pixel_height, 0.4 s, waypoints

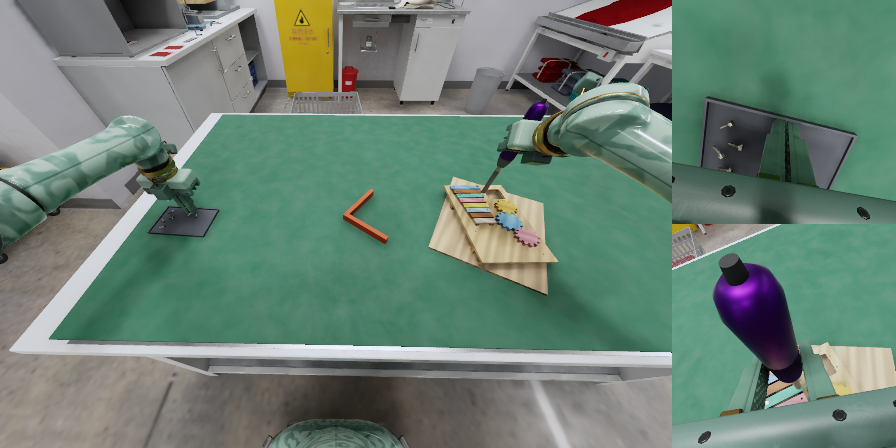R 401 276 461, 19 63 75, 97 0 -24, 31. L -399 440 429, 0 100 4, 100 0 -5, 2. Base. Head 0 50. Camera 456, 0 76 65, 100 0 0

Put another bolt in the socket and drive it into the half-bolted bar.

R512147180500500500470 L189207018500500500498 B500500500
